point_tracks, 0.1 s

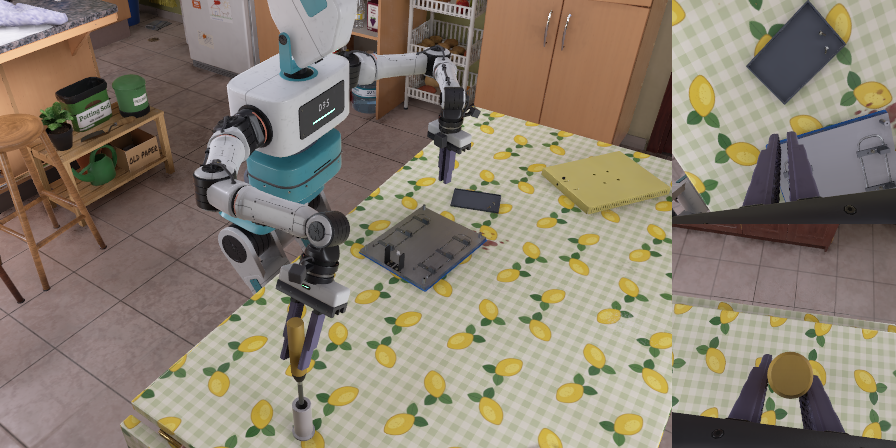R -75 249 1175, -24 93 28, -80 -35 48, 31. L 326 -138 1877, 2 80 61, 61 47 -64, 9. Base. Camera 1153, -2 -79 -61
0: (309.1, 298.7, 1.141)
1: (305.3, 362.5, 1.163)
2: (284.2, 350.1, 1.188)
10: (447.6, 141.6, 1.804)
11: (447.6, 178.8, 1.867)
12: (440.5, 174.6, 1.886)
base: (0.000, 0.000, 0.000)

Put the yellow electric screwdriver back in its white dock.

0: (310.5, 310.4, 1.161)
1: (300.7, 369.1, 1.190)
2: (292.3, 364.2, 1.200)
10: (447.6, 141.5, 1.804)
11: (447.6, 178.7, 1.867)
12: (440.5, 174.5, 1.886)
